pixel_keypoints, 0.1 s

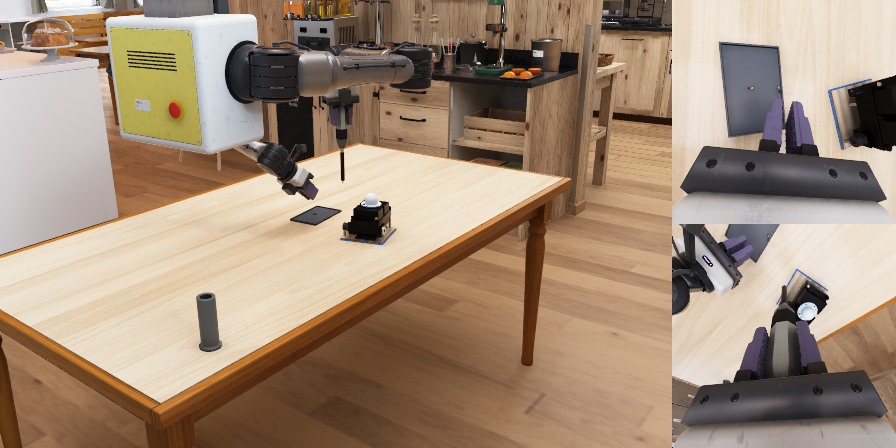R 15 -296 2006, 2 93 37, 95 -14 29, 30. L -76 -95 2133, 61 53 59, 68 5 -74, 9. Base. Camera 733, -3 -94 -34

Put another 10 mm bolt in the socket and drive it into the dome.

R519279486517343489523343483 L455410507479452506468455505 B500500500
